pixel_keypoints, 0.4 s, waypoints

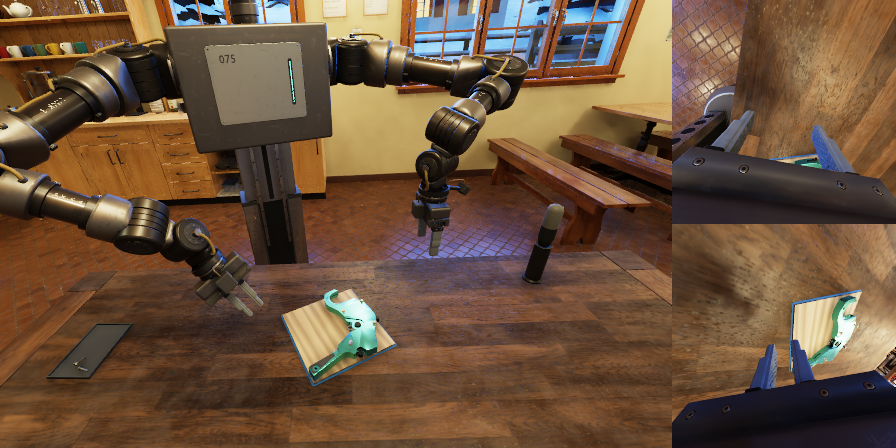R -189 186 679, 55 74 40, 68 -67 31, 20. L 237 44 777, 5 87 49, 8 49 -87, 80. Base. Camera 572, -5 -87 -49

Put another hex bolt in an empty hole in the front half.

R305598431344647484358634462 L595461500 B500500500
